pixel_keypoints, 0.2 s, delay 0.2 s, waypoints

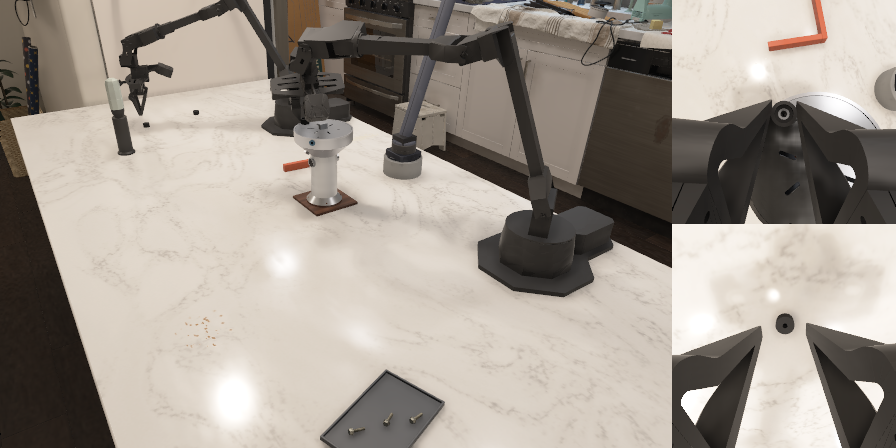R -615 -361 1662, -1 87 49, -26 -48 84, 35. L -69 -238 1164, -10 51 85, 97 -13 19, 19. Camera 565, 0 -87 -49

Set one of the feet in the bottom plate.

R300276503307337503308329503 L471278500479337501458340499
